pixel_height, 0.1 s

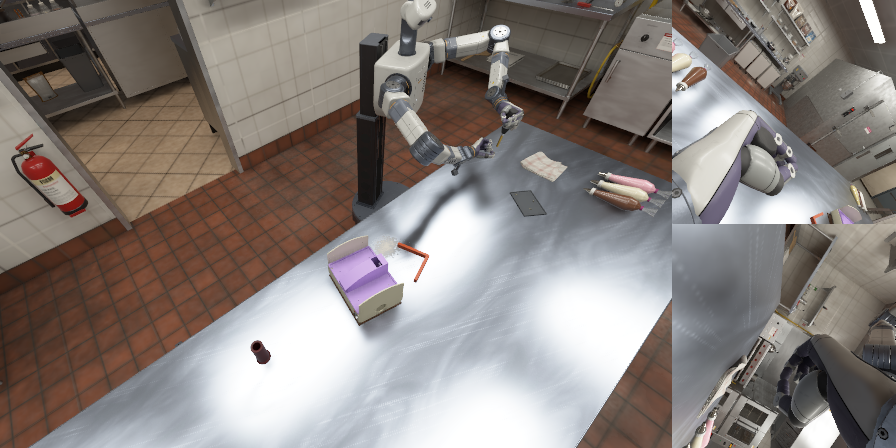R 680 973 1253, 98 17 -13, 13 4 99, 0, tips 18 38 107, 19 51 108, 7 44 70, -10 41 63, -21 40 56. L 656 774 1190, -55 5 -83, -84 -3 55, 0, tips 17 -32 122, 21 -40 122, 5 -34 118, -10 -39 75, -22 -37 73. Base. Camera 1075, -5 75 66, 100 7 0

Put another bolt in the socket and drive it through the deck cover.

R493155102488499500500t500502499i500498499m500500500r500500500l500500500 L507123296497506494500t506481493i494515490m500501500r500499491l500498487 B500500500
